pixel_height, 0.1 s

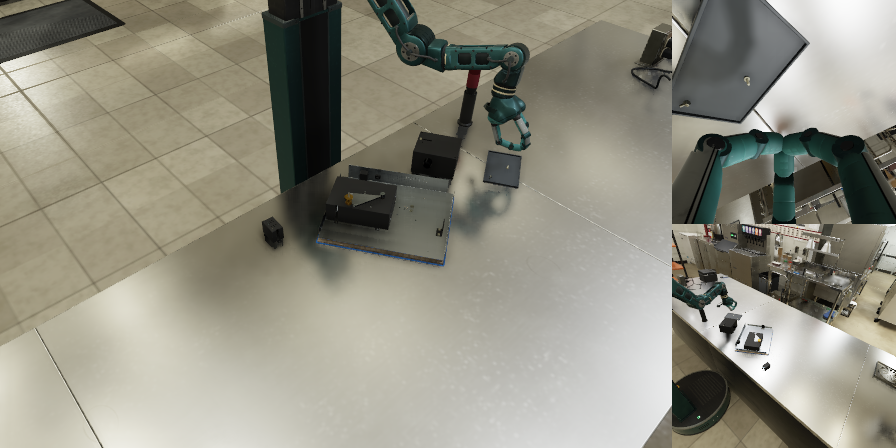R 506 844 1177, 50 80 -34, 83 -55 -8, 0, tips 0 -8 146, 5 3 144, -6 3 145. Base. Camera 932, 0 69 72, 100 0 0

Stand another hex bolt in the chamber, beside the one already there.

R520147081496470512500t500491506i511506508m490506508 B500500500
